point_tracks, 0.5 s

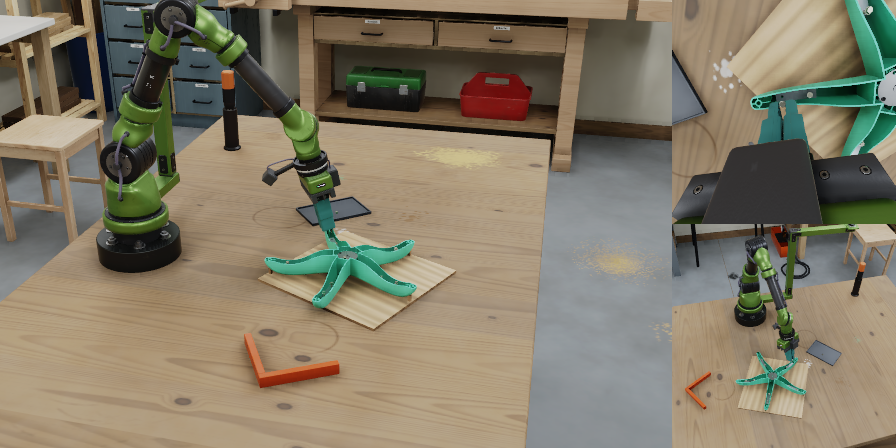R -20 -3 1712, 22 85 48, 29 41 -86, 6. Camera 809, -1 -90 -44
0: (312.2, 170.1, 1.654)
1: (323.8, 218.9, 1.723)
2: (327.3, 224.1, 1.700)

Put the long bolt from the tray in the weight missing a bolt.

0: (321.9, 164.9, 1.651)
1: (328.2, 216.0, 1.716)
2: (330.9, 220.0, 1.698)
